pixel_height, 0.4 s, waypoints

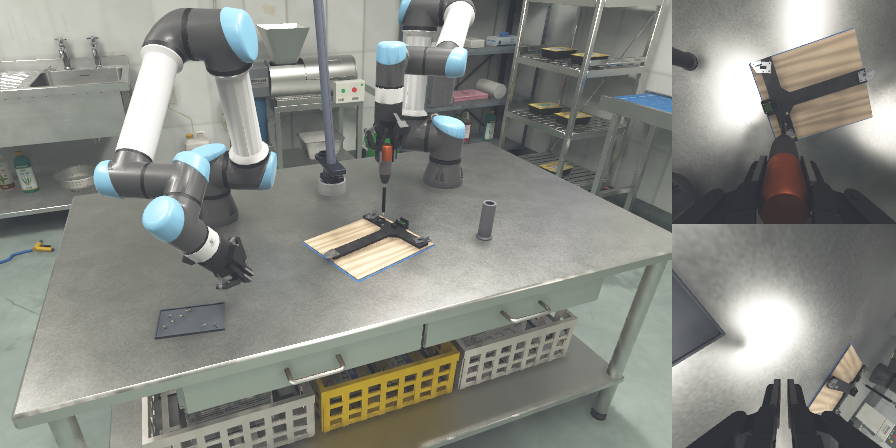R -214 625 910, 39 79 48, 14 -57 81, 7. L 143 462 1273, 0 100 -1, -94 0 -35, 35. Camera 700, 0 48 88, 100 0 0

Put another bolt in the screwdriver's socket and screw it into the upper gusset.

R226286067470453482501 L385157226500500500465
